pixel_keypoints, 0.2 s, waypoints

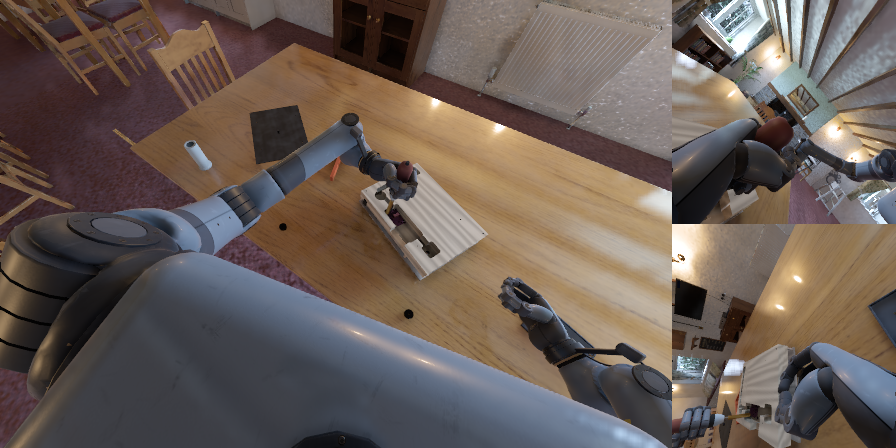R 378 138 523, -74 -59 31, 55 -28 79, 0, tips 18 39 107, 24 50 109, 6 43 72, -13 41 64. L 160 -54 519, 7 87 -49, -100 8 -1, 0, tips 38 -59 105, 24 -37 71, 6 -36 70, -12 -32 65. Base. Head 21 62. Camera 648, 0 -47 -88

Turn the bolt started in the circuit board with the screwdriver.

R717645500t500500500i500500500m500500499r500500500 L558406503564464502573463502t498495497i500493485m501490488r500489487
